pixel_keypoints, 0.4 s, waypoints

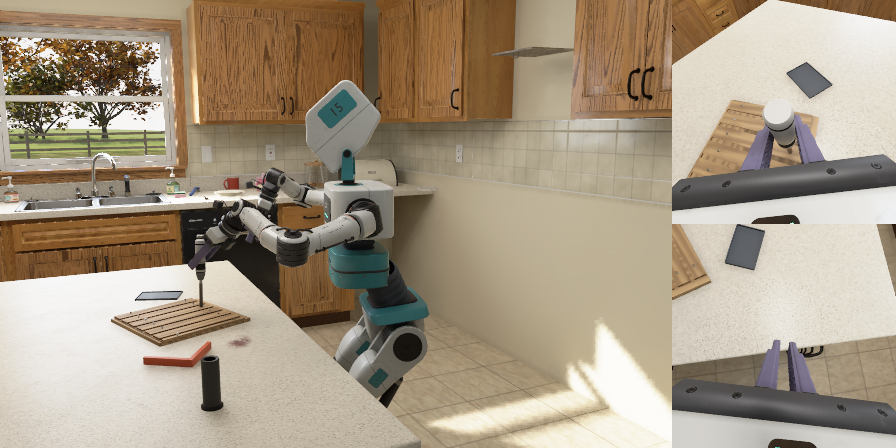R -333 57 2310, -40 91 10, -12 -16 98, 14. L -452 128 1940, -66 66 37, 39 -13 91, 32. Base. Camera 594, -1 -99 -16

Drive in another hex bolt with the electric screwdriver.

R425478500 L394520534370555513367555529 B500500500
